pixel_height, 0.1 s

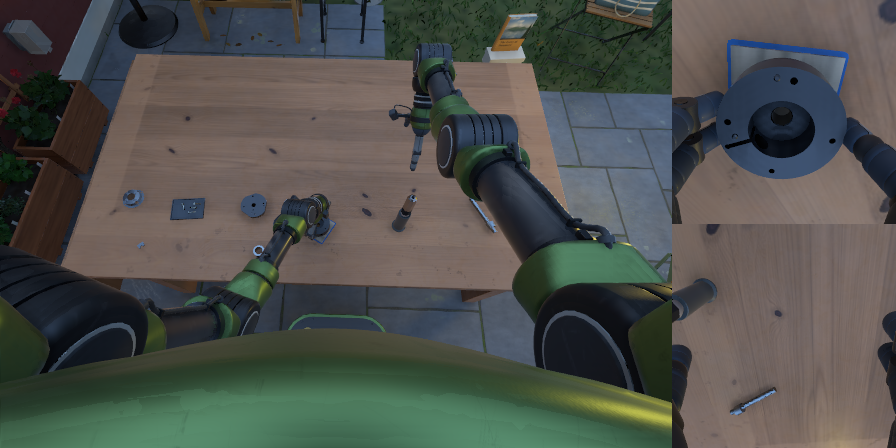R 221 787 554, 0 100 0, 3 0 100, 126, tips 0 -75 146, 12 74 147, -12 74 147. L -60 1002 391, 0 100 0, 53 0 85, 74, tips 0 45 145, 12 -46 147, -12 -46 147. Base. Camera 1045, 0 93 36, 100 0 0

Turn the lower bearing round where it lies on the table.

R411143258500500500500 L317222040500500500501t500502500i500499500m500499500
